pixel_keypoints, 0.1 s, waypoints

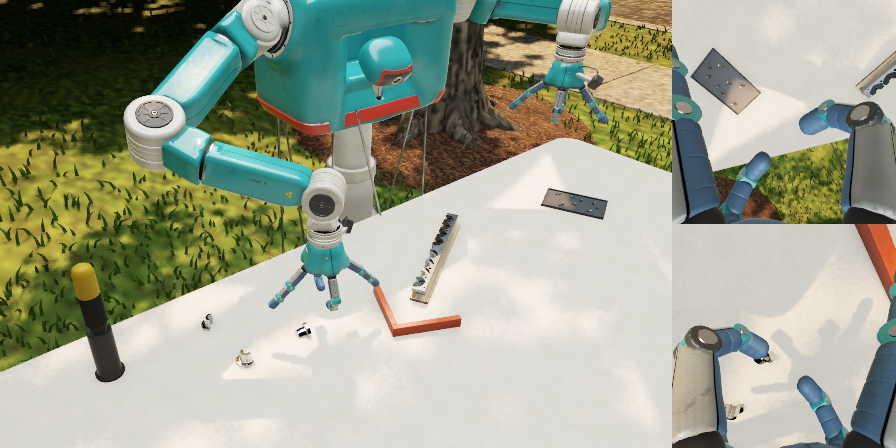R -19 134 1048, 0 85 53, 32 50 -80, 37, tips 0 -25 111, 96 0 108, 0 25 111, -96 0 109. L 481 -231 1264, 0 85 53, -43 48 -77, 37, tips 0 25 111, 95 0 110, 0 -25 111, -96 0 109. Base. Camera 734, 0 -85 -53

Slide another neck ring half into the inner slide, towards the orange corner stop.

R473536492469606490481632496t500502500i499500501m500499500r500500500 L729259499716347501720335497i501500499m500501500r501500501 B500500500
